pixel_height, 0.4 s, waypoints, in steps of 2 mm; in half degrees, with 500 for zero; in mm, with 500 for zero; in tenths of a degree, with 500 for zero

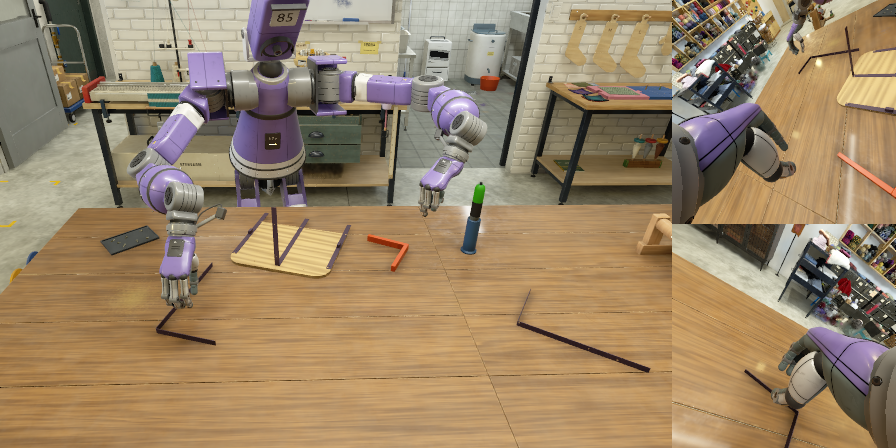R -318 675 825, 5 100 0, -9 0 -100, 30, tips 15 24 124, 21 69 125, 4 69 125, -13 70 122. L 251 569 1059, 0 100 0, 71 -1 70, 10, tips 15 -28 124, 15 -65 126, 7 -43 74, -10 -41 66. Base. Camera 1547, 1 50 86, 100 -2 0

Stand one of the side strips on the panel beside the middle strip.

R190312423499518500499t500500500i500500500m500500500r500500500 L429208489500500500499t500500500i500500500m500500500r500500500 B500500500
